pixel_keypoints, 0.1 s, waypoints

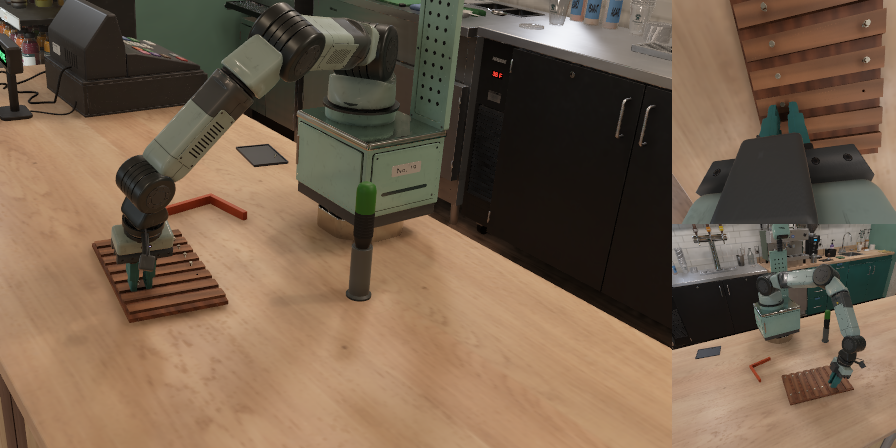R -349 100 1432, -20 74 65, 89 -14 43, 16. Camera 736, 6 -91 -41

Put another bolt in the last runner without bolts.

R308508500296584501313580499
